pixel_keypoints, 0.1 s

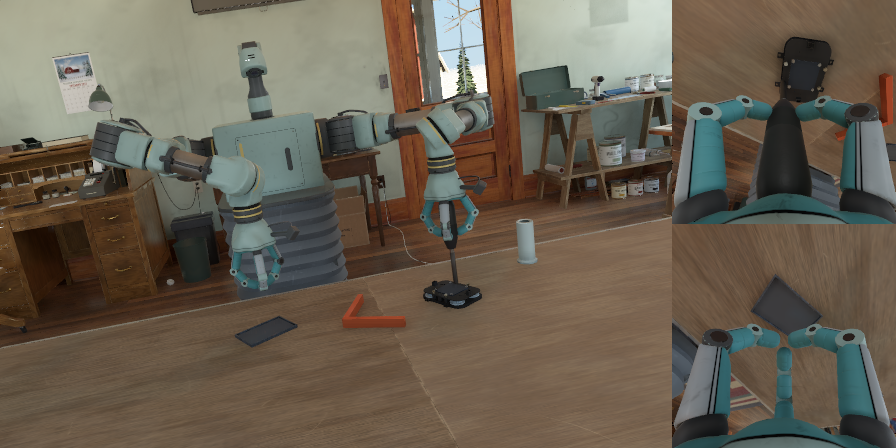R -156 135 1153, 15 96 24, -69 27 -67, 12, tips 0 -14 133, 12 7 133, -12 7 133. L 253 29 1202, 16 96 24, -28 28 -92, 30, tips 0 23 132, 20 -11 132, -20 -11 132. Base. Camera 1247, -15 -96 -24

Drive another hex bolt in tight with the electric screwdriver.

R417513499434589501419598497t500500500i499500500m500500500 L604440497611522505613514494t500492496i487507492m513507492 B500500500
